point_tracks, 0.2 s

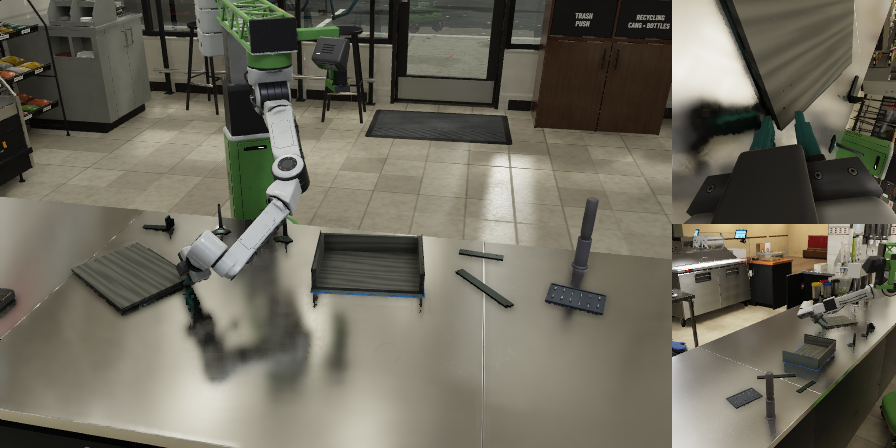R -424 144 1779, -44 37 82, -45 -88 16, 30. Base. Camera 965, -1 -89 -45
0: (195.9, 260.5, 1.680)
1: (188.7, 282.0, 1.775)
2: (181.4, 266.1, 1.783)
base: (0.000, 0.000, 0.000)

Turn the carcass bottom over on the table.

0: (196.8, 263.2, 1.686)
1: (189.3, 284.4, 1.780)
2: (182.3, 268.5, 1.788)
